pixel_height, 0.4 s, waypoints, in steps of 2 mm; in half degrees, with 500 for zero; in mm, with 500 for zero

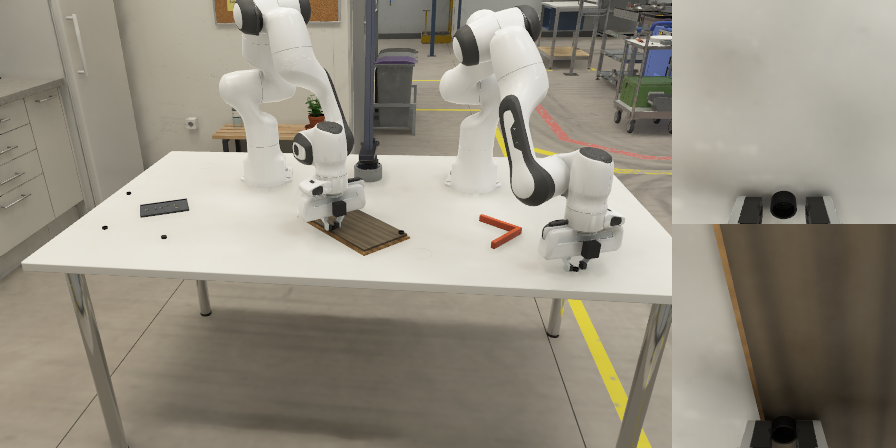R -26 651 1397, 0 100 0, 88 0 48, 15. L 565 664 1160, 1 100 0, 98 0 20, 27. Camera 1439, -1 42 91, 100 3 0

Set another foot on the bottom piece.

R332224394500500500494 L575264387500500500490
